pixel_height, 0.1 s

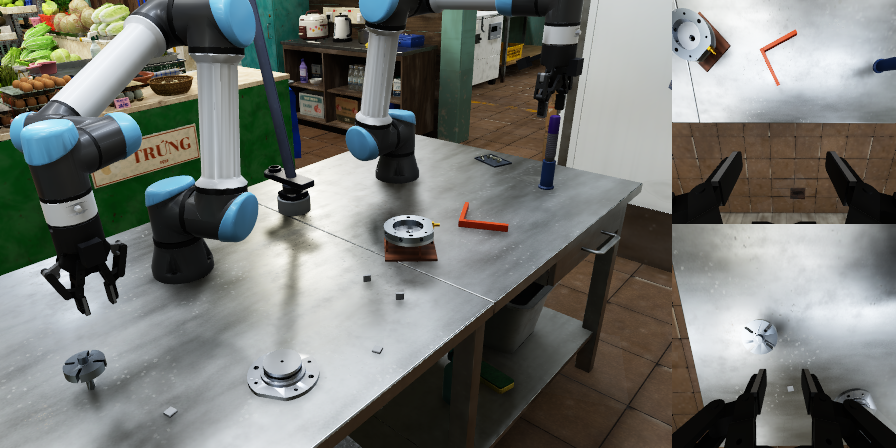R -427 490 774, 1 100 1, 71 -2 71, 39. L 499 332 1282, 0 100 0, 71 0 71, 85. Camera 673, -2 43 90, 100 4 0

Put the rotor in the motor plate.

R070311165499500501501 L550108341500500500500
